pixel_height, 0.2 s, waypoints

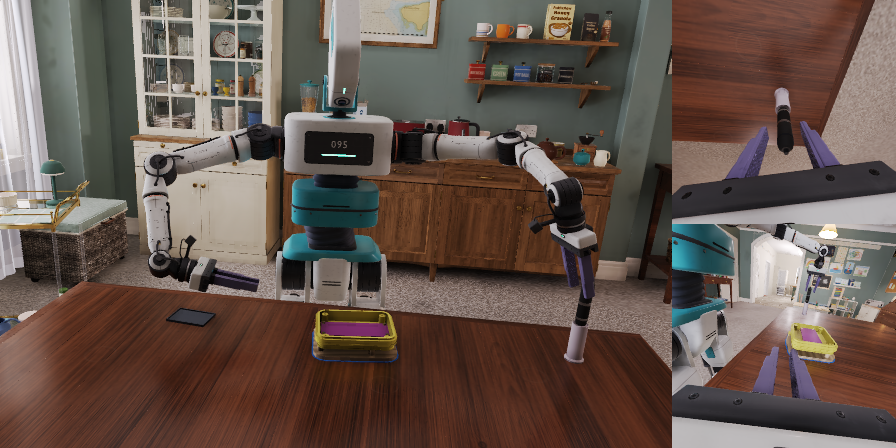R -201 604 1388, 98 21 4, 4 0 -100, 20. L 637 513 1251, 33 94 5, -14 0 99, 58. Base. Camera 718, 1 29 96, 100 -4 0

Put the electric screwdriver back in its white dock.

R253284114500501500500 L577269252501501501500
